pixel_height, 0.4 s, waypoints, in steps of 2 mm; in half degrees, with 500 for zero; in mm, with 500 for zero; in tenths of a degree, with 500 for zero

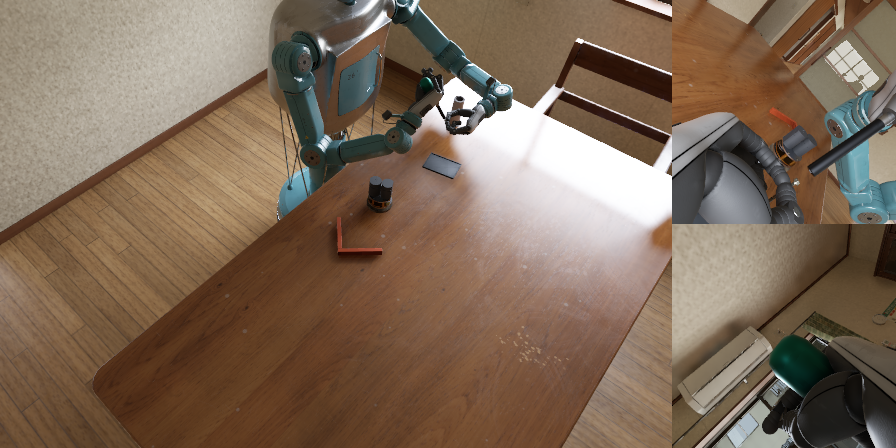R 277 905 1276, 0 -47 89, 87 -44 -23, 0, tips 10 52 118, 20 34 117, 6 41 75. L 356 1107 1279, -99 9 8, 5 -24 97, 0, tips 18 -40 105, 19 -54 107, 6 -44 66. Base. Camera 2031, 1 79 61, 100 -1 0

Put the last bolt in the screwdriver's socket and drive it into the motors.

R427069563499500500500t510520489i502491494m500500496 L442120465494500508500t500495498i501505497m500500500 B500500500
